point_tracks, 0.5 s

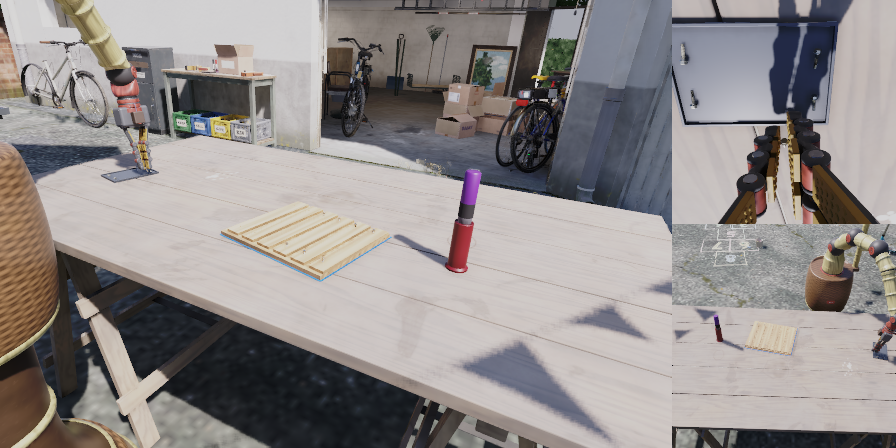R -629 -198 1343, 9 94 32, 61 -31 73, 6. Base. Camera 437, 4 -91 -41
0: (133.2, 124.9, 1.305)
1: (138.5, 163.1, 1.334)
2: (146.1, 161.5, 1.353)
base: (0.000, 0.000, 0.000)

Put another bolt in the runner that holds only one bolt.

0: (142.0, 113.6, 1.221)
1: (146.6, 154.3, 1.257)
2: (152.9, 153.2, 1.271)
